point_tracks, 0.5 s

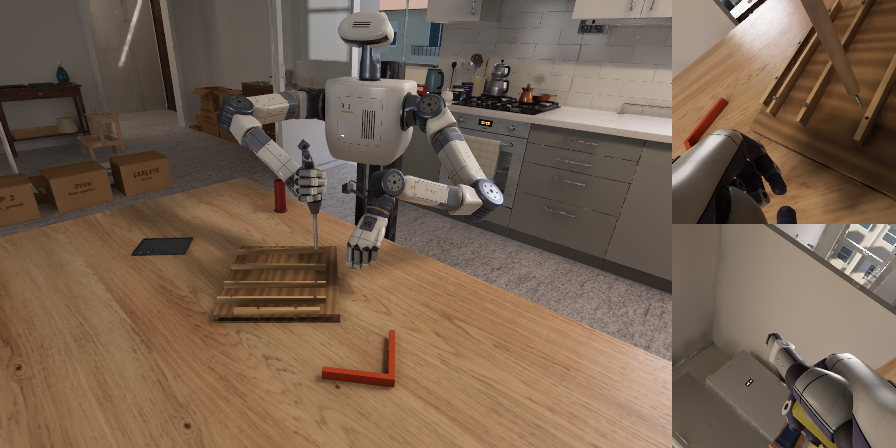R -7 -104 882, 79 8 -61, -62 9 -78, 0, tips 67 94 80, 21 42 83, 5 40 80, -11 39 78, -29 45 75. L 58 110 982, -1 90 43, 51 -36 78, 3, tips 18 -34 106, 18 -60 108, 7 -44 74, -10 -40 66, -21 -39 59. Base. Camera 564, 1 -90 -43
0: (293.6, 176.7, 0.955)
1: (334.8, 176.9, 0.890)
2: (329.2, 176.9, 0.874)
3: (0.067, 0.094, 0.080)
4: (0.021, 0.042, 0.083)
5: (0.005, 0.040, 0.080)
6: (-0.011, 0.039, 0.078)
7: (-0.029, 0.045, 0.075)
10: (359.9, 223.6, 0.931)
11: (360.2, 264.6, 0.991)
12: (355.9, 268.8, 0.973)
13: (0.018, -0.034, 0.106)
14: (0.018, -0.060, 0.108)
15: (0.007, -0.044, 0.074)
16: (-0.010, -0.040, 0.066)
17: (-0.021, -0.039, 0.059)
base: (0.000, 0.000, 0.000)

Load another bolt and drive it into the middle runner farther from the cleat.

0: (293.8, 179.6, 0.959)
1: (334.9, 180.4, 0.893)
2: (329.4, 180.4, 0.878)
3: (0.065, 0.095, 0.081)
4: (0.021, 0.041, 0.078)
5: (0.005, 0.041, 0.075)
6: (-0.011, 0.040, 0.073)
7: (-0.029, 0.045, 0.074)
10: (360.0, 224.0, 0.931)
11: (360.2, 264.9, 0.992)
12: (355.9, 269.1, 0.974)
13: (0.018, -0.033, 0.106)
15: (0.006, -0.043, 0.073)
16: (-0.010, -0.041, 0.066)
